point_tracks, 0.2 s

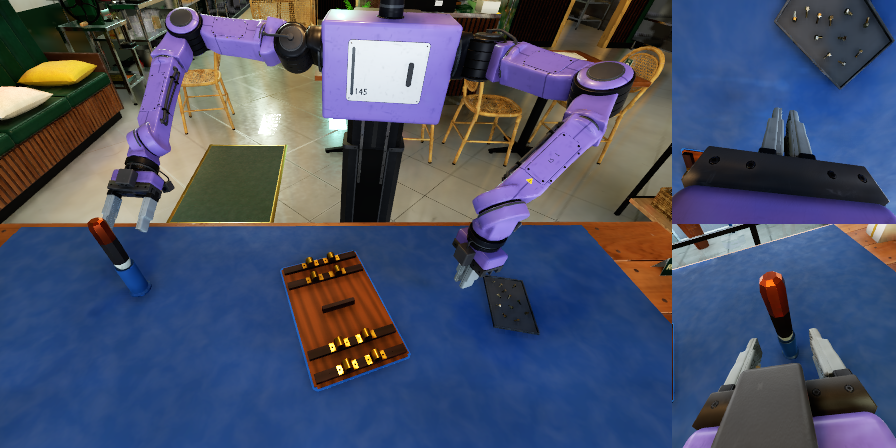R -467 1 686, -8 95 -30, -100 -7 4, 70. L 288 124 696, -3 73 68, 33 65 -68, 9. Base. Camera 634, 2 -74 -68
0: (138.7, 174.4, 0.723)
1: (143.8, 224.7, 0.684)
2: (104.6, 221.9, 0.688)
10: (481.7, 241.2, 0.615)
11: (467.2, 283.2, 0.686)
12: (459.2, 273.2, 0.706)
base: (0.000, 0.000, 0.000)

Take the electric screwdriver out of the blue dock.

0: (138.8, 174.5, 0.723)
1: (143.8, 224.8, 0.685)
2: (104.6, 221.9, 0.688)
10: (511.4, 249.1, 0.601)
11: (493.6, 291.2, 0.672)
12: (484.6, 280.6, 0.693)
